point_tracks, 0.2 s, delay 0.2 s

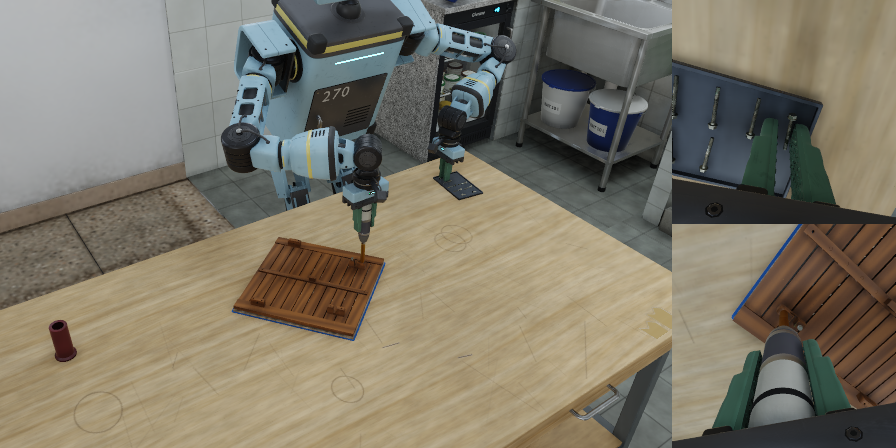R 72 0 1725, -2 82 57, -82 31 -48, 31. L 360 -160 2222, -2 82 57, -50 -50 70, 12. Base. Camera 1143, 3 -82 -57
0: (365.2, 182.9, 1.657)
1: (371.0, 219.8, 1.737)
2: (355.0, 226.0, 1.713)
10: (447.8, 142.5, 2.154)
11: (440.6, 172.6, 2.233)
12: (446.5, 176.9, 2.211)
base: (0.000, 0.000, 0.000)

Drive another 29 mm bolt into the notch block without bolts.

0: (364.9, 184.6, 1.660)
1: (366.2, 223.1, 1.733)
2: (359.6, 225.7, 1.723)
10: (447.9, 142.6, 2.153)
11: (440.6, 172.6, 2.233)
12: (446.6, 177.0, 2.211)
